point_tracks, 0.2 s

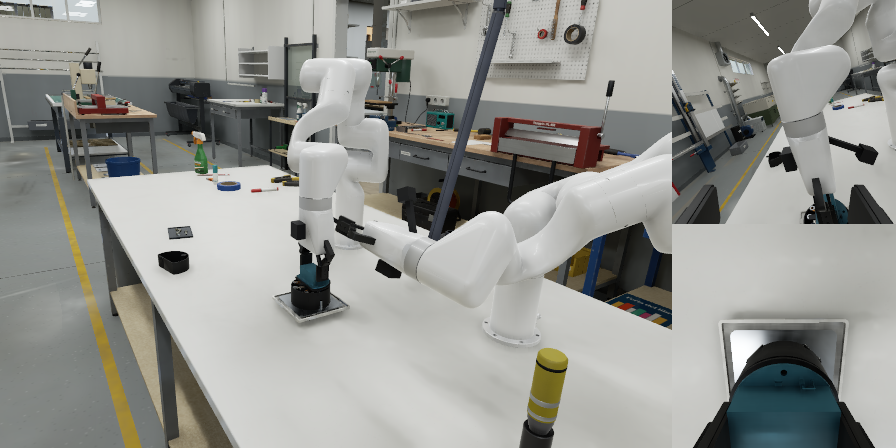R -52 103 1111, -4 95 30, 53 27 -80, 69. L 46 6 910, -64 -34 69, 70 9 70, 89. Camera 1305, 3 -95 -30
0: (314.2, 218.1, 1.074)
1: (304.1, 260.0, 1.146)
2: (322.6, 273.1, 1.075)
10: (404.7, 249.6, 0.827)
11: (376.8, 228.7, 0.948)
12: (339.3, 223.7, 0.872)

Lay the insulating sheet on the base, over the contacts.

0: (314.5, 218.5, 1.075)
1: (305.4, 261.0, 1.143)
2: (321.9, 272.6, 1.079)
